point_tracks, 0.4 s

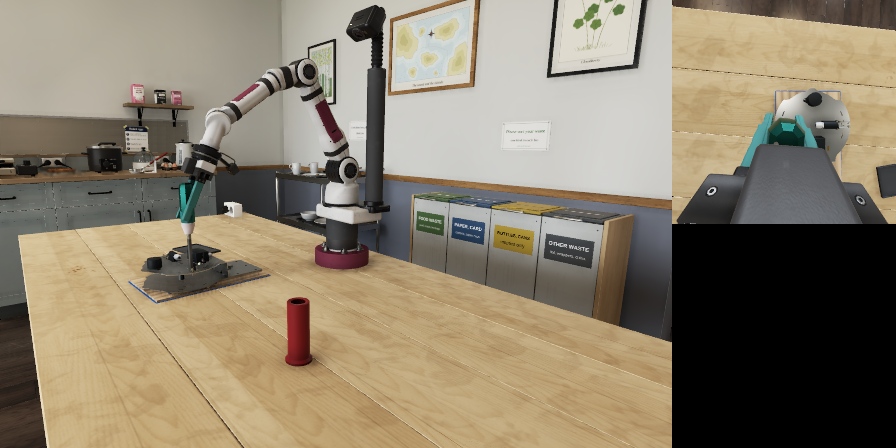R -369 -22 1034, -33 94 -7, -60 -15 78, 31. Camera 377, 1 -98 -19
0: (200.1, 168.0, 1.043)
1: (186.4, 215.6, 1.014)
2: (179.6, 212.7, 1.054)

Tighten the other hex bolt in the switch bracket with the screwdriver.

0: (200.1, 168.2, 1.043)
1: (184.1, 214.9, 1.027)
2: (181.4, 213.7, 1.042)
